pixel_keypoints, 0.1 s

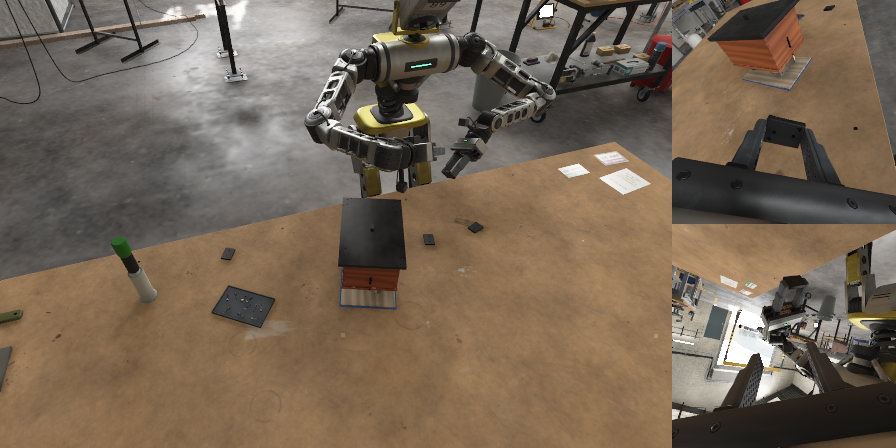R 264 -200 1128, 67 -18 72, -74 -2 67, 52. L 364 -166 1294, -62 78 -4, -32 -20 93, 42. Base. Camera 960, 0 -71 -71

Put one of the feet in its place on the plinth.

R570395500605389500582393500 L634378500605416483617420495
